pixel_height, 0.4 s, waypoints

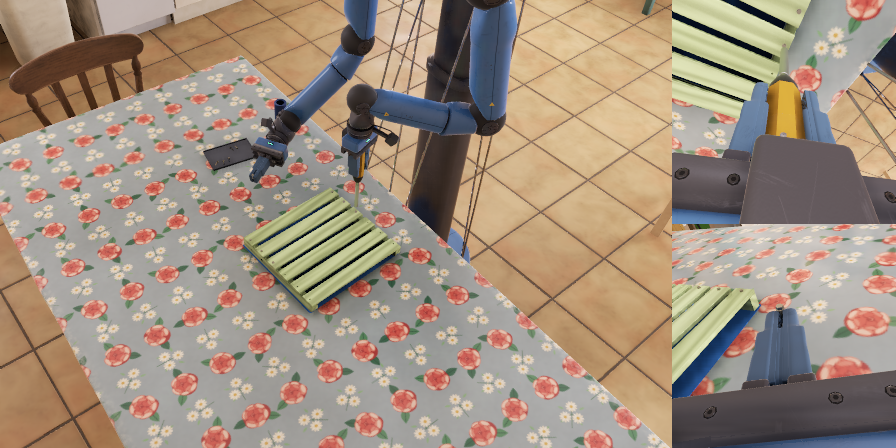R -199 1326 1394, -40 18 -90, -92 0 40, 2. L 89 1210 1313, 1 100 0, 59 0 81, 29. Base. Camera 1414, 2 74 68, 100 -2 0

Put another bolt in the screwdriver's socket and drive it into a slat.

R254176088500500500498 L356166206500500500472 B500500500
